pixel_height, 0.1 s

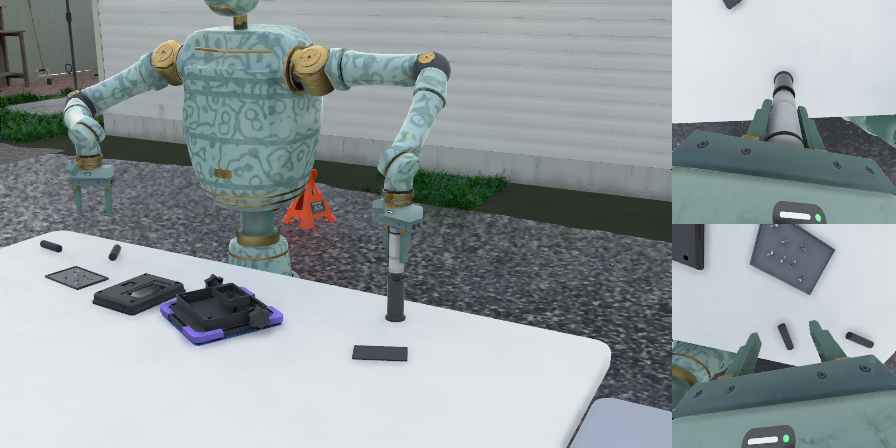R -656 579 2048, 0 100 0, -100 0 2, 68. L 133 587 1687, -1 100 0, -70 -1 72, 34. Base. Camera 742, 0 29 96, 100 1 0

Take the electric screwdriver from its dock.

R093210163500501500500 L396253157499500499466 B500500500
